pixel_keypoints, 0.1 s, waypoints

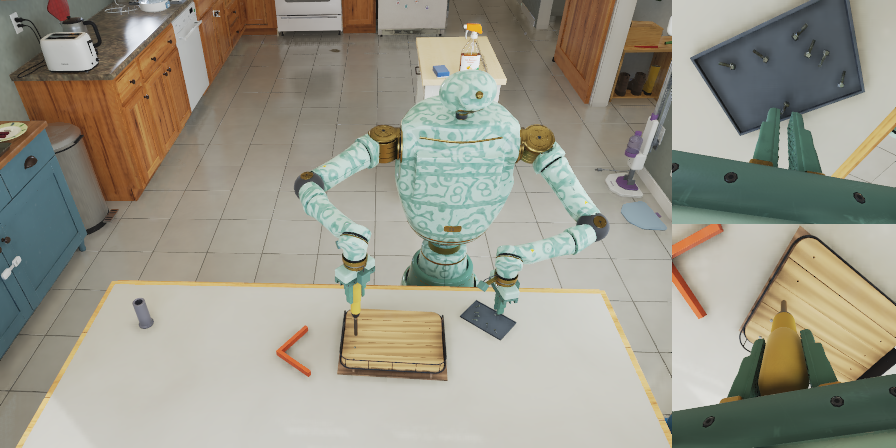R 56 204 1545, 3 80 60, 75 -42 51, 34. L 519 268 1716, 3 80 61, -19 -59 79, 10. Base. Camera 1305, -4 -80 -60

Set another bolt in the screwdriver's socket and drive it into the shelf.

R518560502515609508521604496 L667583500659619500663629500 B500500500
